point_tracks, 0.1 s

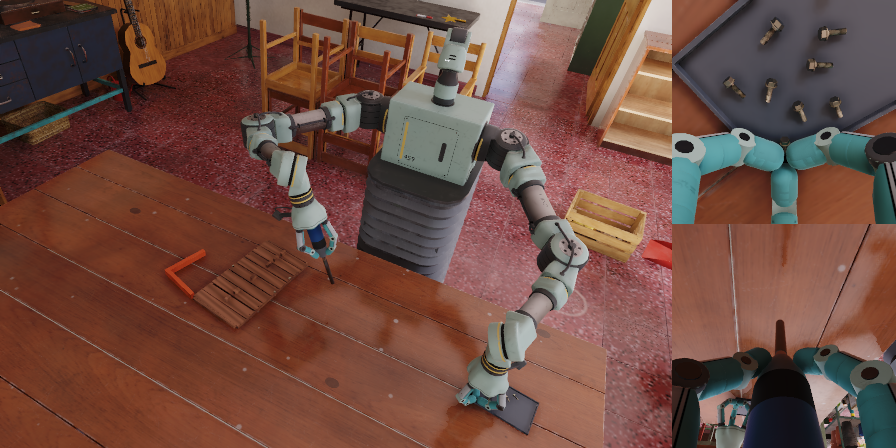R -40 68 1183, 27 82 50, 73 -51 45, 21, tips 0 -19 146, 15 8 146, -19 8 146. L 338 428 1087, -8 77 63, 77 45 -45, 5, tips 0 11 130, 8 -5 129, -10 -5 128. Base. Camera 997, 8 -77 -64
0: (306.1, 210.7, 1.123)
1: (314.1, 252.9, 1.174)
2: (325.8, 244.5, 1.192)
3: (0.000, -0.019, 0.146)
4: (0.015, 0.008, 0.146)
5: (-0.019, 0.008, 0.146)
10: (488.8, 371.4, 1.011)
11: (478.7, 402.3, 1.082)
12: (469.4, 395.8, 1.093)
13: (0.000, 0.011, 0.130)
14: (0.008, -0.005, 0.129)
15: (-0.010, -0.005, 0.128)
base: (0.000, 0.000, 0.000)

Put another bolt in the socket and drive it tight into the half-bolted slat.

0: (323.7, 214.8, 1.090)
1: (332.1, 255.4, 1.149)
2: (340.9, 250.4, 1.157)
3: (-0.002, 0.003, 0.134)
4: (-0.005, -0.003, 0.133)
5: (0.008, -0.011, 0.126)
10: (488.2, 372.1, 1.014)
11: (477.5, 402.1, 1.086)
12: (470.0, 396.9, 1.095)
13: (0.000, 0.009, 0.130)
14: (0.005, -0.003, 0.127)
15: (-0.007, -0.004, 0.128)
